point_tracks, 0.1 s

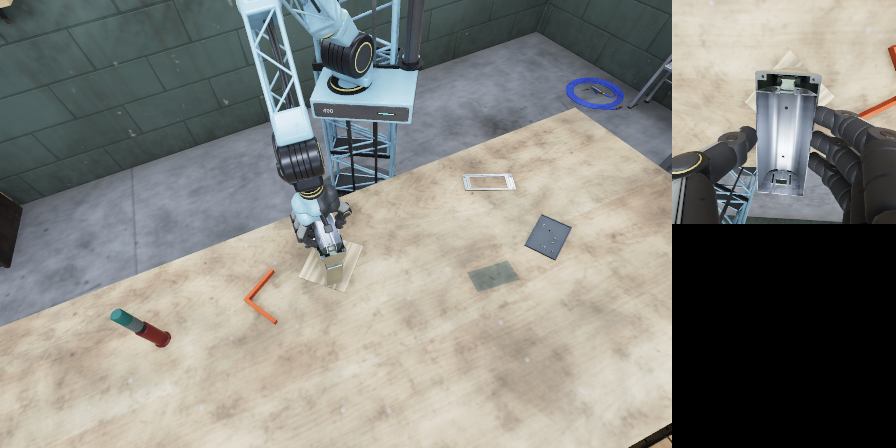R -32 12 901, 14 51 85, -94 35 -6, 58, tips 0 -42 176, 30 39 178, 0 39 178, -30 38 178. Base. Camera 970, -10 -56 -82
0: (315.1, 202.7, 0.799)
1: (336.6, 222.4, 0.903)
2: (310.1, 232.2, 0.899)
3: (0.000, -0.042, 0.176)
4: (0.030, 0.039, 0.178)
5: (0.000, 0.039, 0.178)
6: (-0.030, 0.038, 0.178)
base: (0.000, 0.000, 0.000)

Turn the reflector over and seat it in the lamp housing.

0: (314.3, 202.0, 0.802)
1: (333.9, 223.4, 0.904)
2: (312.5, 231.4, 0.900)
3: (0.000, -0.036, 0.175)
4: (0.030, 0.035, 0.178)
5: (0.000, 0.035, 0.178)
6: (-0.030, 0.035, 0.178)
